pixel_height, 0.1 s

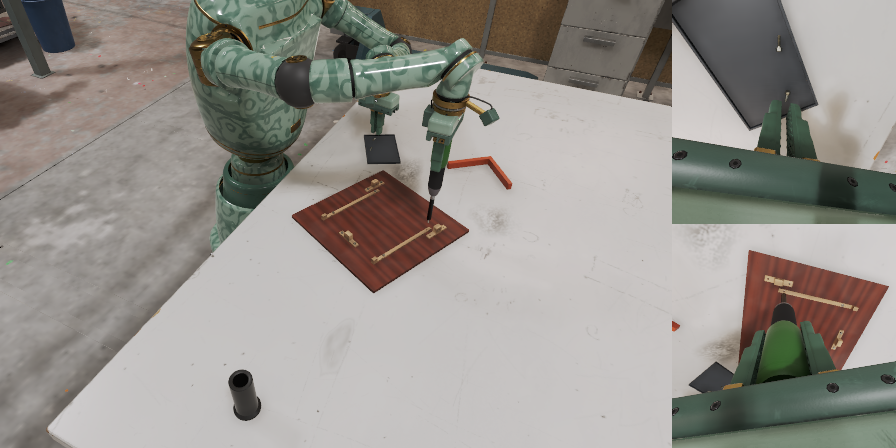R 221 578 831, 0 100 0, -44 0 -90, 36. L 125 754 1243, 0 100 0, -82 0 58, 8. Base. Camera 792, 0 68 74, 100 0 0

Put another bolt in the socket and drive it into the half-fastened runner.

R438159214500500500464 L376129036500500500501 B500500500
